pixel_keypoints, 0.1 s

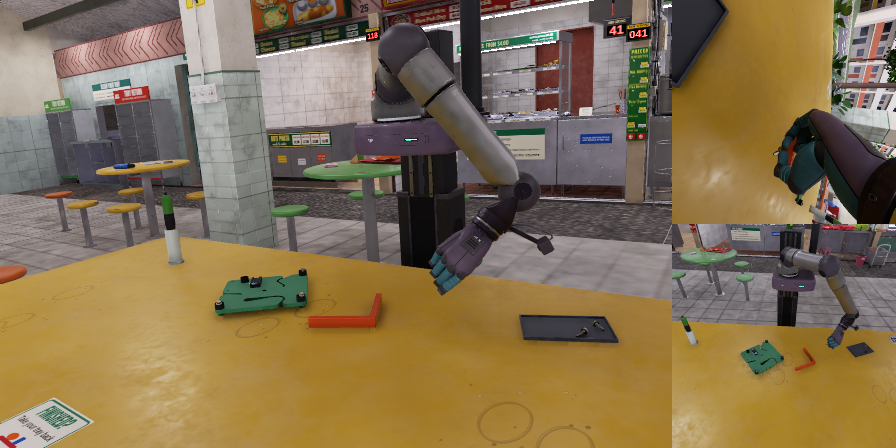R 214 128 1048, -35 66 66, -61 38 -70, 0, tips 18 35 106, 19 55 108, 7 44 70, -10 41 62, -21 39 56. Base. Camera 421, -8 -97 -22

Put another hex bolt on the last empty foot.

R607535514590588518584594521t500503499i500499500m499500500r500500500l500500500 B500500500
